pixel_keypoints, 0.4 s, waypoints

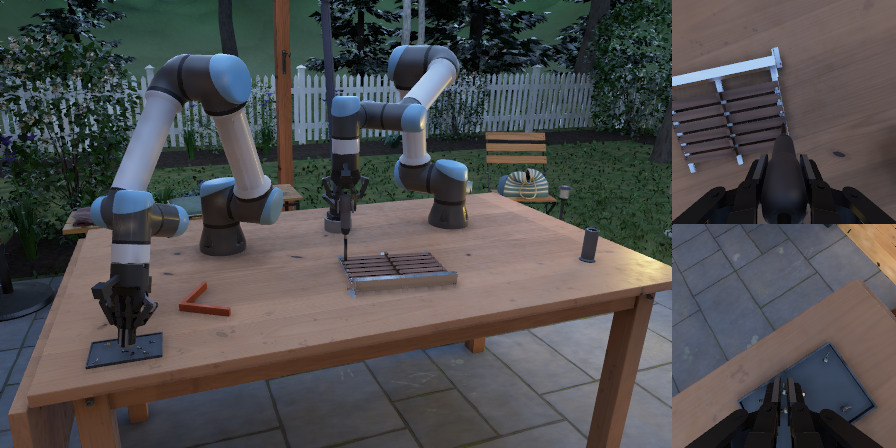R -433 229 1044, -4 100 -3, -97 -3 25, 6. L 27 -56 1432, 0 95 31, -100 0 1, 34. Camera 612, 1 -95 -32

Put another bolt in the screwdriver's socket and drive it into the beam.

R294577500298664499285662501 L509410502501472502516472502
